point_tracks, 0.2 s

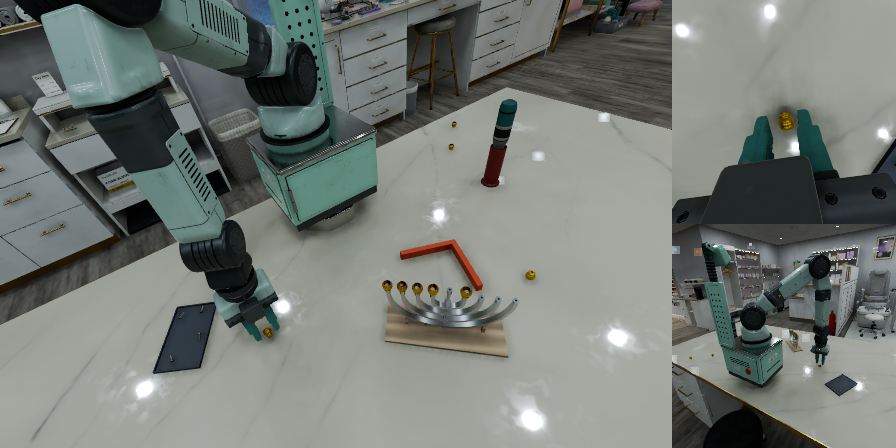R -140 203 597, 20 76 62, -84 45 -29, 27. Camera 1330, -15 -72 -68
0: (240.1, 287.7, 0.522)
1: (274.6, 319.3, 0.604)
2: (252.8, 332.6, 0.590)

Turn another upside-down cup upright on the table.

0: (239.7, 286.9, 0.524)
1: (274.6, 319.4, 0.604)
2: (252.8, 332.6, 0.590)
